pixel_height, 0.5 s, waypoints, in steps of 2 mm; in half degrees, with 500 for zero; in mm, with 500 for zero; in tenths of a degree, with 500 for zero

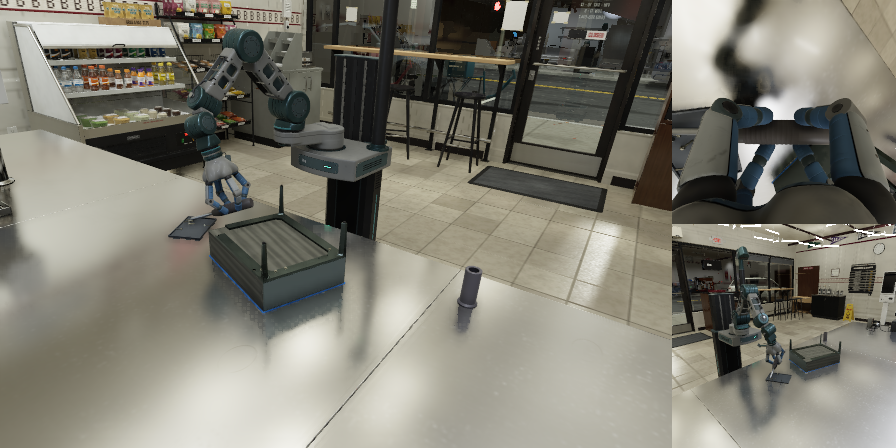R -293 532 1274, 35 93 -9, 58 -30 -76, 44, tips 0 -32 155, 31 0 154, 0 31 154, -31 0 154. Base. Camera 1358, 2 41 91, 100 -5 0

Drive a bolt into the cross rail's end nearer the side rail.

R233205413487504502485t501510496i470509483m510471485r519509491 B500500500
